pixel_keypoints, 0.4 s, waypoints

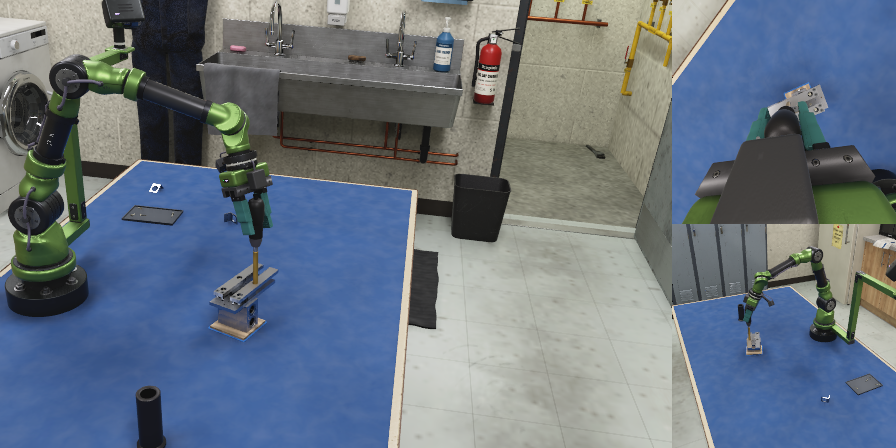R -163 3 1383, 21 96 20, -66 29 -69, 40. Camera 832, 6 -90 -42

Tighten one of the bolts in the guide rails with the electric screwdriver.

R411416504431497495410504505
